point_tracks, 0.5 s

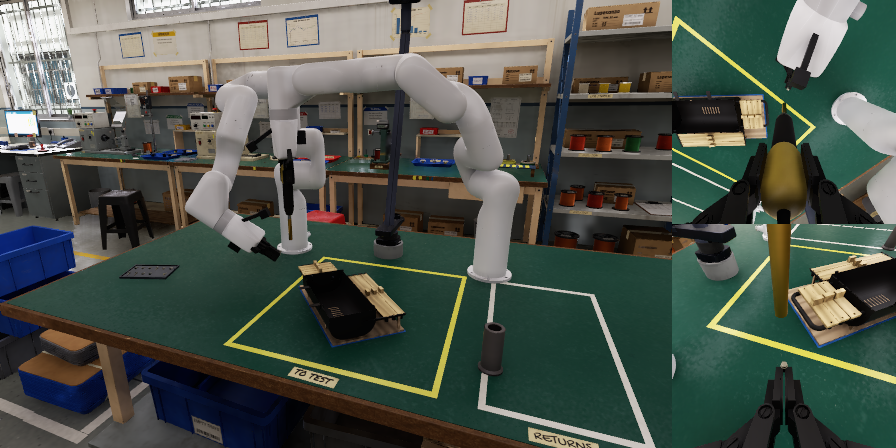R -193 85 1226, 82 56 12, -7 31 -95, 2. L -137 -140 1151, 2 95 31, -30 -29 91, 35. Camera 530, -2 -95 -30
0: (236.6, 229.1, 1.211)
1: (271.3, 250.2, 1.237)
2: (269.7, 252.9, 1.216)
10: (283.5, 129.4, 1.114)
11: (284.3, 171.4, 1.176)
12: (288.0, 174.8, 1.126)

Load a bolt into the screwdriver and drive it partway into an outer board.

0: (245.8, 234.1, 1.215)
1: (283.6, 249.2, 1.232)
2: (282.3, 251.7, 1.213)
10: (283.5, 129.0, 1.114)
11: (285.4, 172.0, 1.160)
12: (286.8, 173.3, 1.142)
